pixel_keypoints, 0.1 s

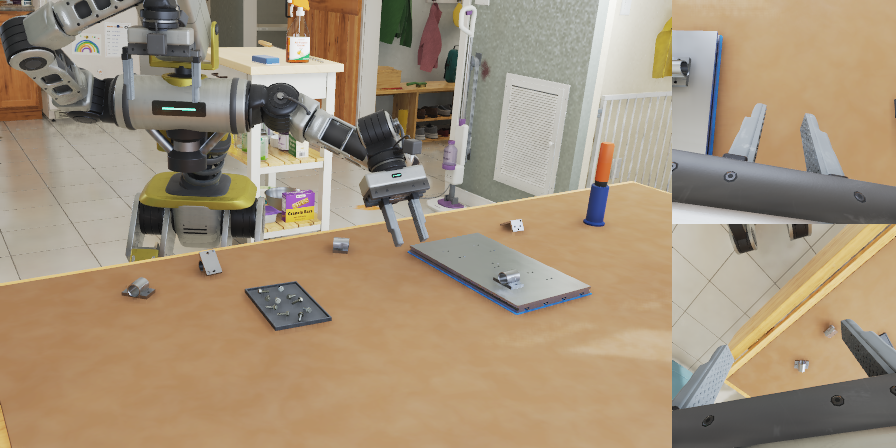R -323 -242 1320, -5 94 34, 100 4 3, 110. L 129 22 1228, 27 92 -27, -94 18 -30, 37. Base. Camera 1285, 4 -94 -34

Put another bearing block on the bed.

R325207500 L527419489528520495558512493 B500500500
